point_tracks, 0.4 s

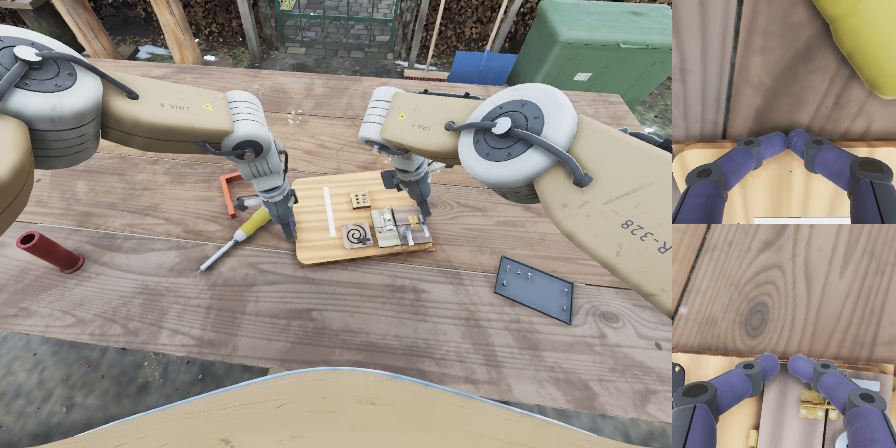R 205 -41 672, 39 44 81, 18 82 -54, 6, tips 0 -12 146, 0 11 147. L -100 14 660, 12 53 84, -17 -82 54, 0, tips 0 10 146, 0 -5 144. Base. Head 0 57. Camera 581, 0 -54 -84
0: (413.2, 176.7, 0.575)
1: (419.6, 201.6, 0.679)
2: (423.3, 210.1, 0.666)
3: (0.000, -0.012, 0.146)
4: (0.000, 0.011, 0.147)
10: (277.4, 198.1, 0.559)
11: (291.8, 225.6, 0.666)
12: (292.5, 232.7, 0.655)
13: (0.000, 0.010, 0.146)
14: (0.000, -0.005, 0.144)
base: (0.000, 0.000, 0.000)
head: (-0.001, 0.994)

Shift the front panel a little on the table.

0: (413.1, 178.3, 0.578)
1: (418.2, 202.8, 0.683)
2: (422.5, 212.8, 0.667)
3: (0.000, -0.017, 0.149)
4: (0.000, 0.010, 0.146)
10: (279.3, 198.3, 0.559)
11: (294.0, 224.6, 0.667)
12: (294.9, 233.3, 0.653)
13: (0.000, 0.011, 0.146)
14: (0.000, -0.010, 0.146)
